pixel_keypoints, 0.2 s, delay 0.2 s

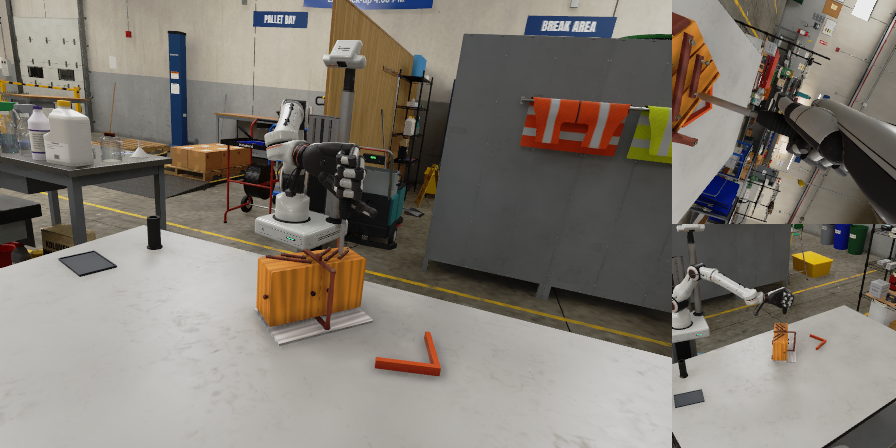R 33 -50 818, 16 56 -81, 99 -5 16, 0, tips 91 136 113, 31 50 89, 8 54 79, -17 57 81, -41 61 67. Base. Camera 503, 10 -95 -30

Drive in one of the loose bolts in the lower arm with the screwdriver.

R504425500510463500519463500t500500501i501501498m500502499r500502497l500500500 B500500500
